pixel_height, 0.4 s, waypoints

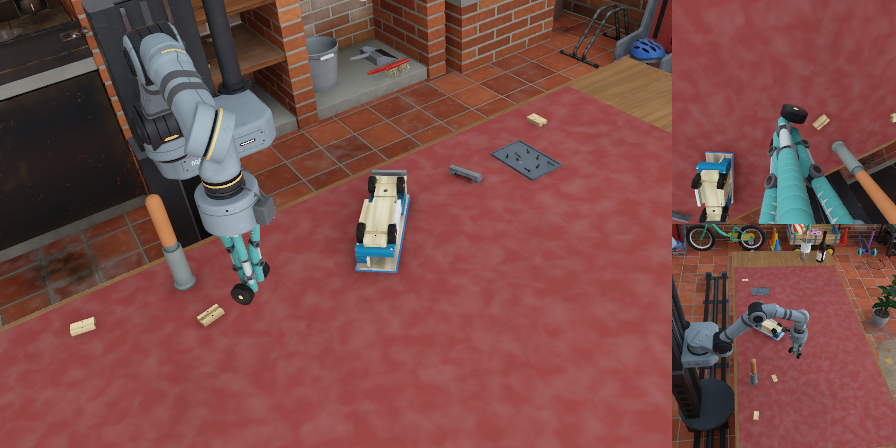R -242 737 779, 0 100 -1, -77 -1 -64, 14. Base. Camera 906, -8 63 77, 99 13 0

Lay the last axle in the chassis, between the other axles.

R302243173500548500495 B500500500
